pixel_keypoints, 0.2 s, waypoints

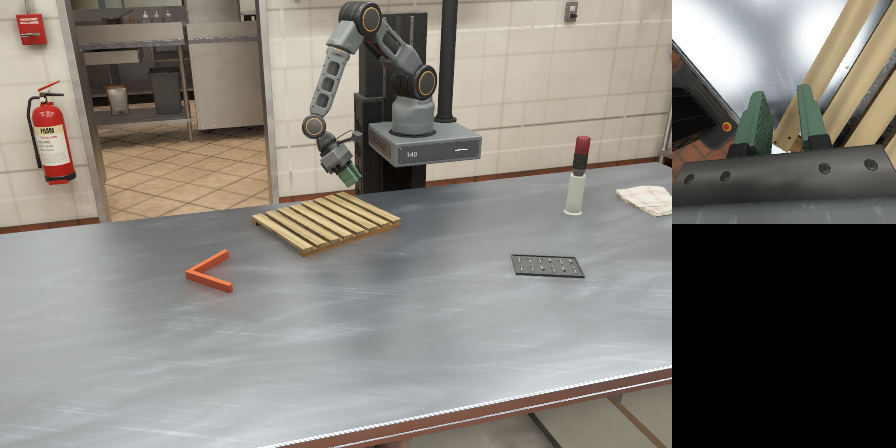R 48 -132 1721, 60 79 14, -31 38 -87, 26. Base. Camera 638, -2 -92 -40

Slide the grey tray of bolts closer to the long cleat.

R493388485520430495519437494 B499500500
